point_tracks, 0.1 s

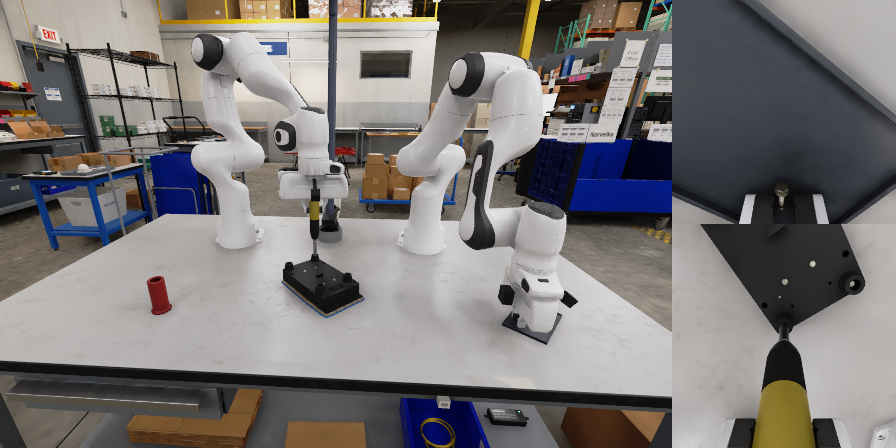R -65 -46 928, -1 94 34, -99 3 -11, 30. L 449 232 755, -1 94 34, -16 33 -93, 10. Camera 487, 1 -94 -34
0: (312.7, 167.9, 0.888)
1: (321.6, 207.7, 0.931)
2: (305.0, 208.1, 0.926)
10: (528.8, 274.3, 0.715)
11: (520.6, 321.5, 0.741)
12: (515.8, 313.9, 0.769)

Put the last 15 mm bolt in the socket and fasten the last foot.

0: (312.3, 169.6, 0.891)
1: (316.5, 209.3, 0.932)
2: (309.7, 209.5, 0.930)
10: (528.8, 274.3, 0.715)
11: (519.7, 320.2, 0.746)
12: (516.5, 315.1, 0.765)
